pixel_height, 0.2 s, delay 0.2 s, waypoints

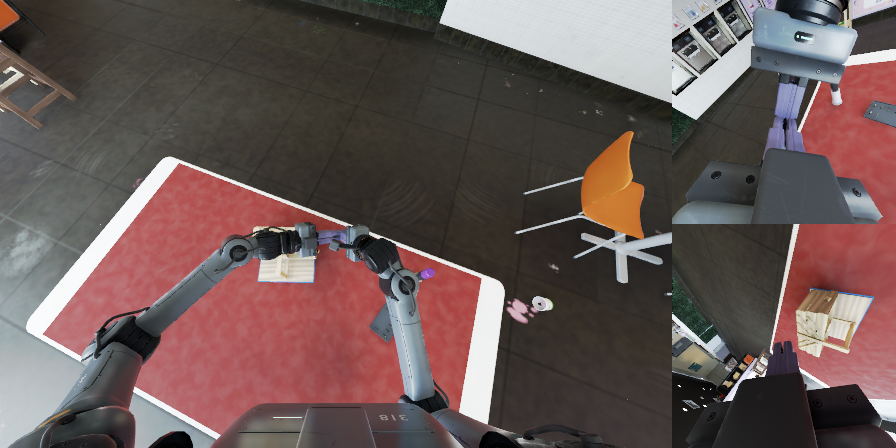R 20 686 233, -42 74 52, 0 58 -82, 2. L -3 674 224, 89 37 26, 0 57 -82, 6. Base. Head 0 69. Camera 1049, 0 93 36, 100 0 0

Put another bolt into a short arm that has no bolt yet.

R342233361500500500508 L333234377500500500494 B500500500 E501500
